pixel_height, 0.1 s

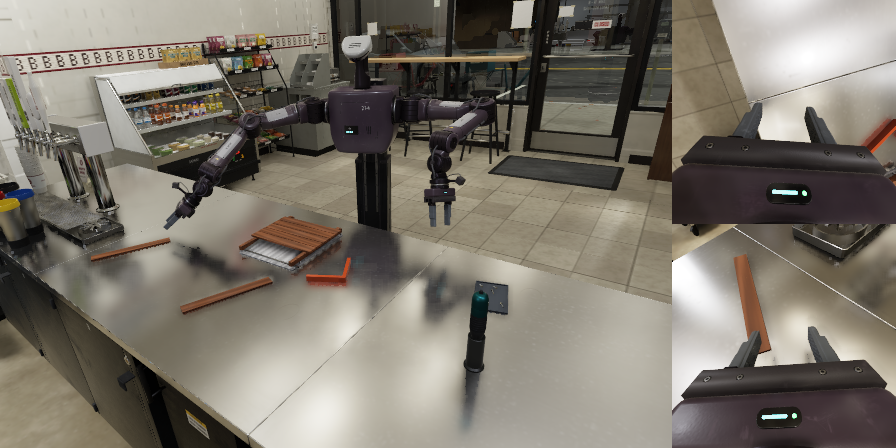R -746 691 1606, -76 61 -22, -24 5 97, 66. L 331 636 1350, -2 94 -35, -83 -21 -52, 59. Base. Camera 751, -2 42 91, 100 6 0

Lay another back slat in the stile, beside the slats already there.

R162222057502496508500 L439222114500500500500 B500500500
